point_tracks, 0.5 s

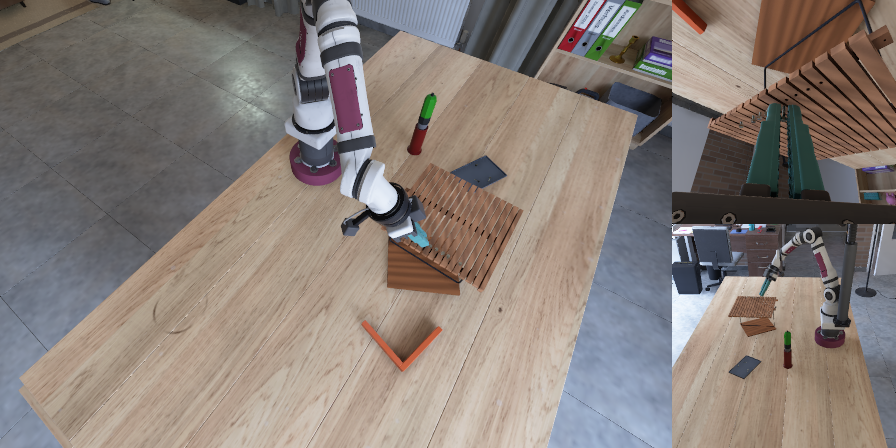R 173 29 594, 56 38 74, -9 -86 51, 6. Camera 725, 0 -50 -87
0: (396.8, 213.3, 0.505)
1: (422.4, 243.1, 0.587)
2: (419.3, 231.6, 0.601)

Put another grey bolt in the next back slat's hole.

0: (395.3, 214.3, 0.510)
1: (420.5, 242.5, 0.593)
2: (418.2, 233.6, 0.604)
